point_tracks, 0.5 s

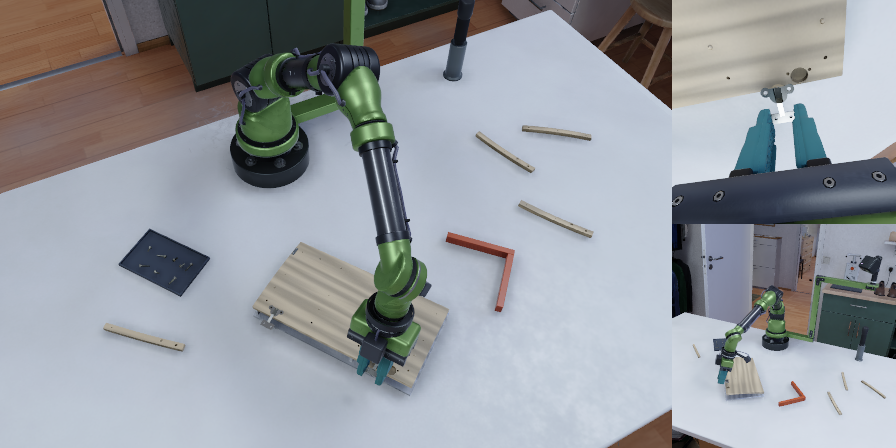R 59 233 937, -13 75 65, 87 40 -29, 22. Camera 967, 0 -59 -81
0: (385.8, 320.8, 0.858)
1: (360.4, 362.5, 0.943)
2: (383.6, 374.9, 0.931)

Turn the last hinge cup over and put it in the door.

0: (387.1, 321.0, 0.862)
1: (368.1, 366.4, 0.942)
2: (379.3, 372.1, 0.936)
